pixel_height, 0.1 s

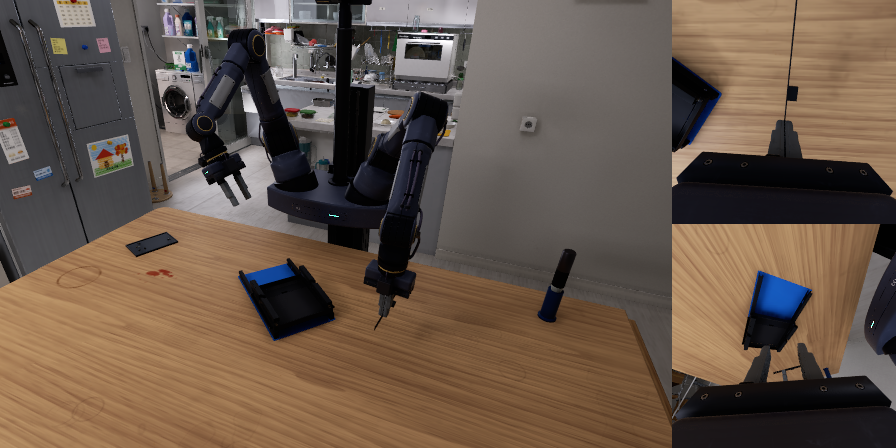R -264 460 1043, 47 86 -21, 56 -10 82, 38. L 135 626 759, -5 100 0, 90 5 -44, 0. Base. Camera 723, 1 46 89, 100 -3 0

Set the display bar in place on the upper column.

R251200265481483484500 L374297115500538509501 B500500500
